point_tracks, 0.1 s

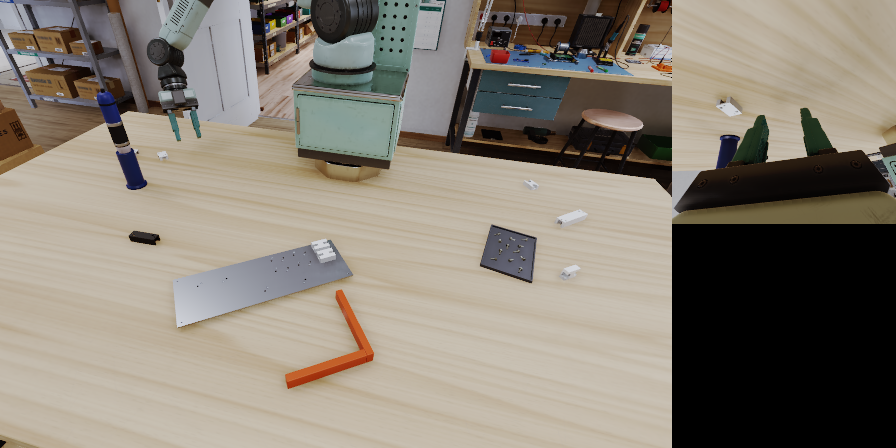R -426 -256 1018, 21 96 15, 89 -26 38, 45. Camera 1247, 3 -79 -61
0: (175.5, 91.7, 0.999)
1: (175.4, 136.0, 1.005)
2: (198.9, 132.4, 1.030)

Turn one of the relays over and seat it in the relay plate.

0: (171.1, 92.5, 0.995)
1: (171.5, 137.0, 1.002)
2: (195.1, 133.2, 1.027)
